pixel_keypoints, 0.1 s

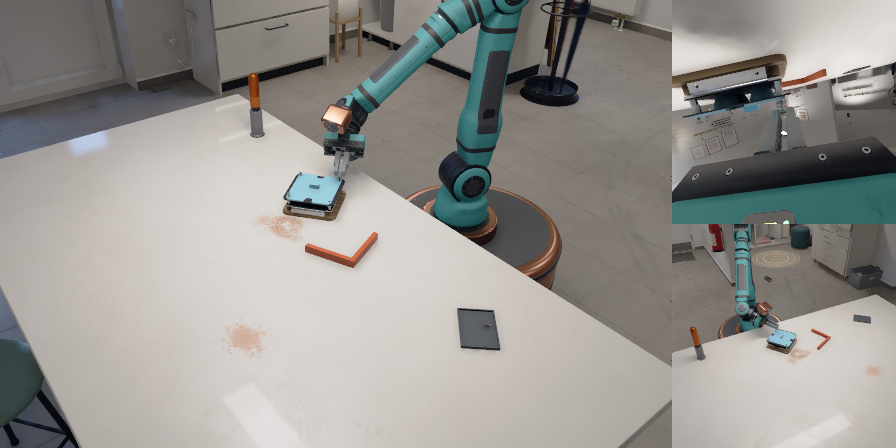R 11 -144 1721, -13 79 -59, 99 8 -11, 8. Base. Camera 1691, 0 -82 -57

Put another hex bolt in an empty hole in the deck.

R508373501499421501506421501 B500500500
